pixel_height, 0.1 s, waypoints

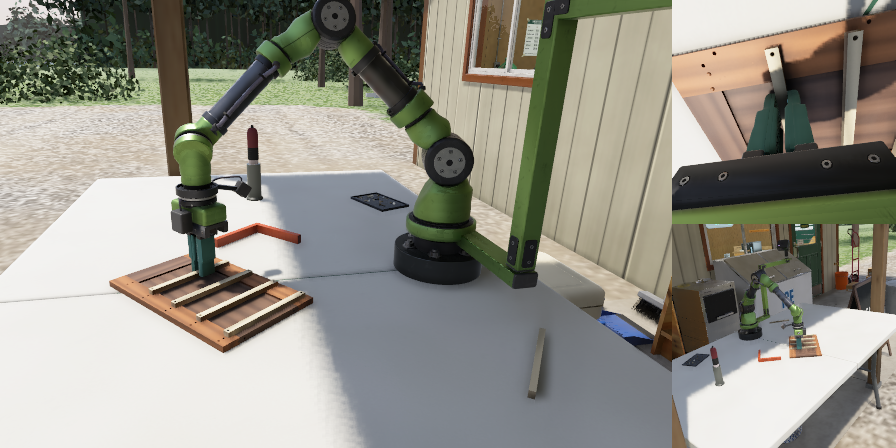R -233 357 778, 0 100 1, 78 1 -62, 10. Camera 382, 1 33 94, 100 -2 0

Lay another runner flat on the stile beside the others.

R202266024499500499515
